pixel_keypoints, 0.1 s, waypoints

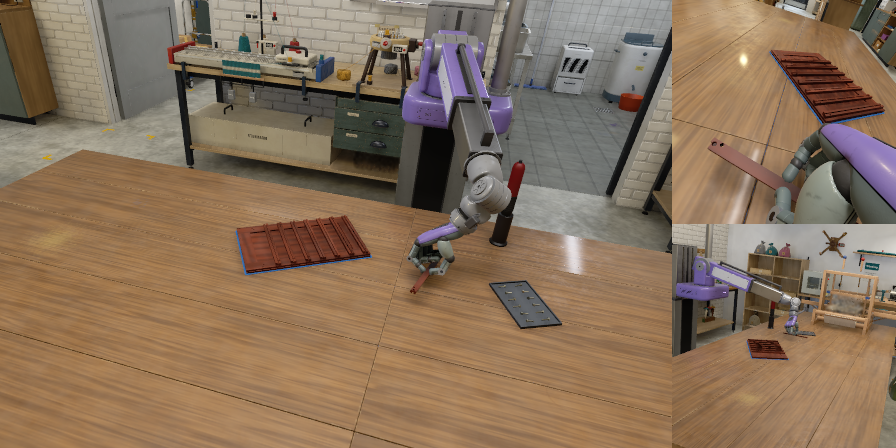R 211 119 1056, -9 98 17, -89 -15 44, 0, tips 18 37 104, 19 59 104, 7 33 76, -8 29 68, -18 31 61. Base. Camera 663, 5 -85 -52

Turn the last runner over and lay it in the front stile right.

R590497493590575492578573495t500504498i500498499m500500500r500500500l501500501 B500500500
